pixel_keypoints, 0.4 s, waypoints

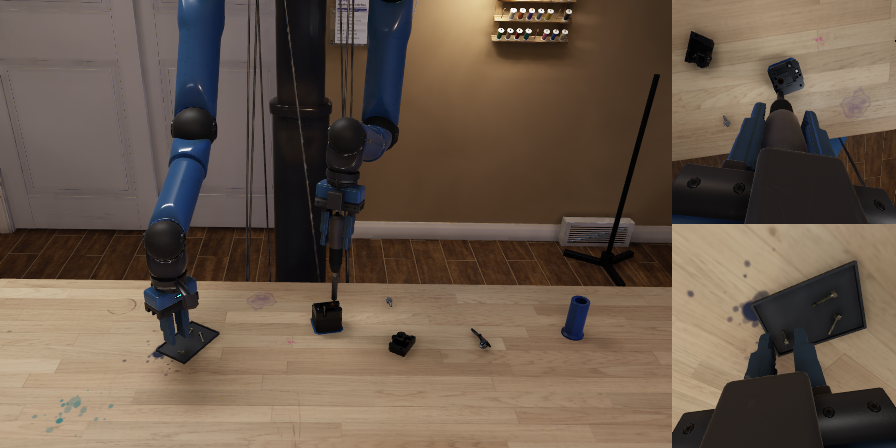R -328 226 1298, -2 88 48, 65 -35 67, 22. L 0 35 1337, -10 95 29, -95 -18 24, 38. Base. Camera 877, 3 -88 -48

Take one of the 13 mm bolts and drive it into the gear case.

R335589501 L505442501494523497504526504
